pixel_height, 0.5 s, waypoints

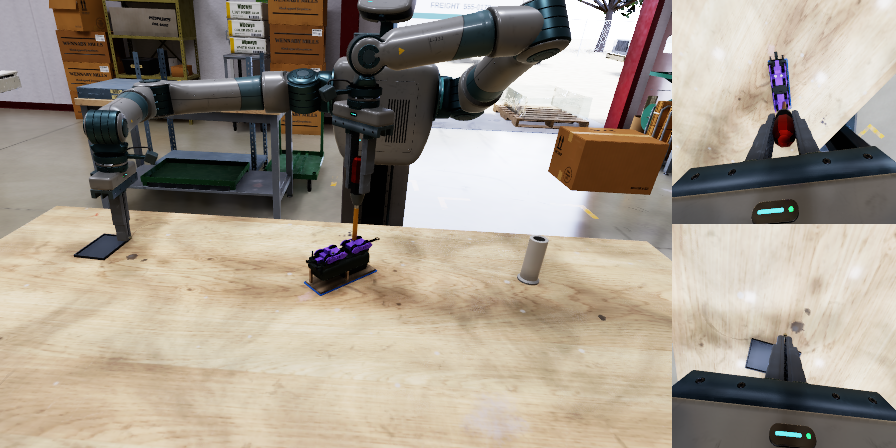R -494 480 897, -4 100 -1, 1 -1 -100, 2. L 57 314 842, -1 100 0, -66 -1 75, 30. Base. Camera 527, 2 44 90, 100 -4 0

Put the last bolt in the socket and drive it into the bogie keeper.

R174236059499502473502 L356187208500500500490 B500500500
